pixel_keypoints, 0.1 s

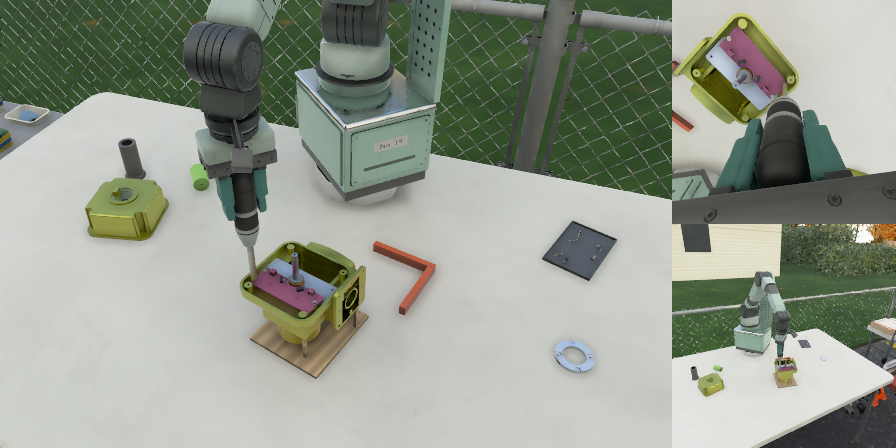R -131 -28 841, 1 77 64, -91 27 -32, 36. Camera 810, 0 -76 -65

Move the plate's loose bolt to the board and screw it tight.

R397362498413468492400473506
